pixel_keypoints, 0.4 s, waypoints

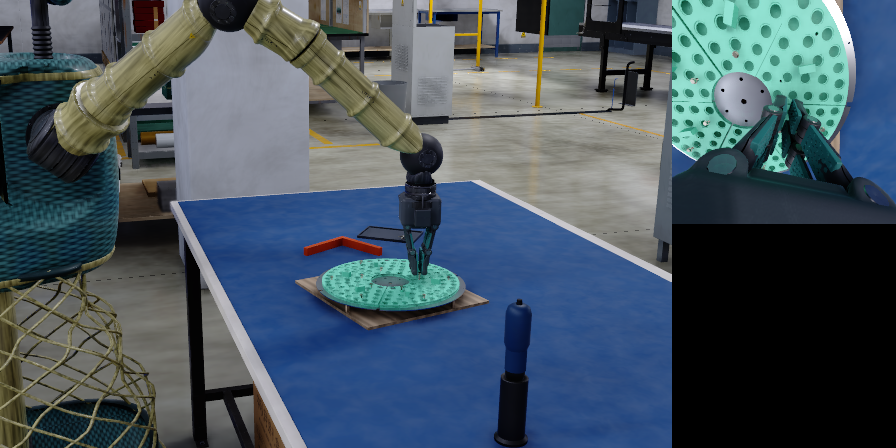R 171 83 1833, 0 96 27, 100 -1 4, 6. Base. Camera 646, 0 -96 -27

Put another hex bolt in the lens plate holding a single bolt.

R582476500576559500586559500 B500500500
